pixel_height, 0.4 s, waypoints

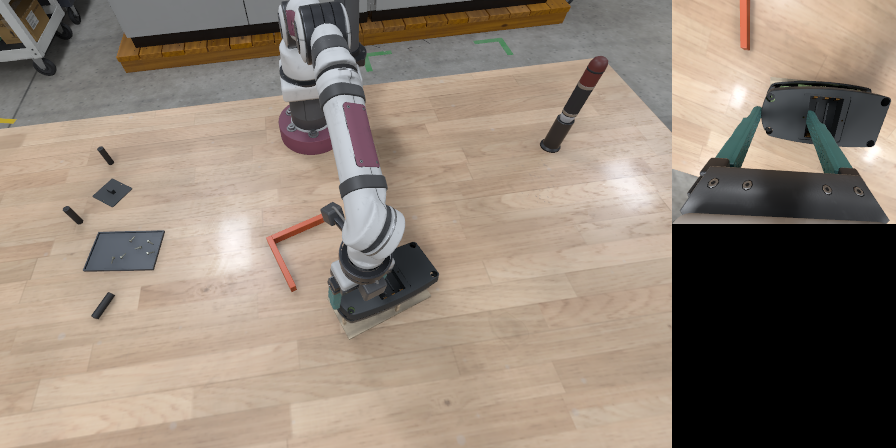R 12 595 260, -7 99 12, 89 1 46, 65. Camera 697, -3 83 56, 100 3 0

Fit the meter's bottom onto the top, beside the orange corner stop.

R353293082500500501490
